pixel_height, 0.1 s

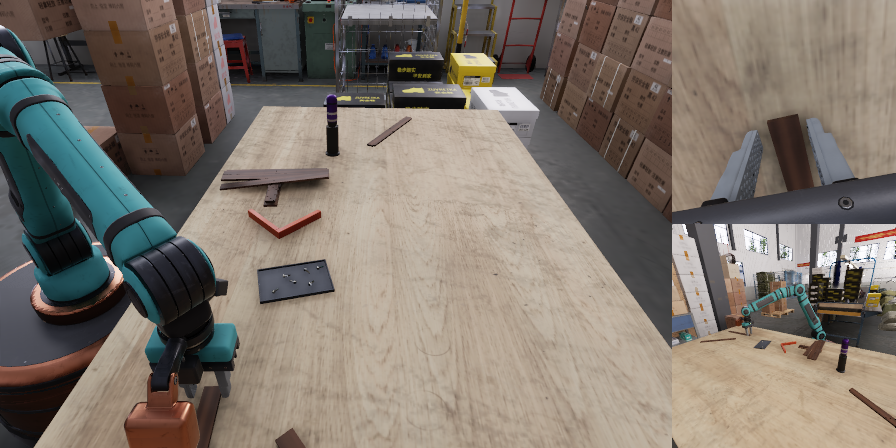R -200 551 350, 0 100 0, 100 0 1, 42. Base. Camera 572, -1 58 82, 100 1 0

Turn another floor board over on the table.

R208389016
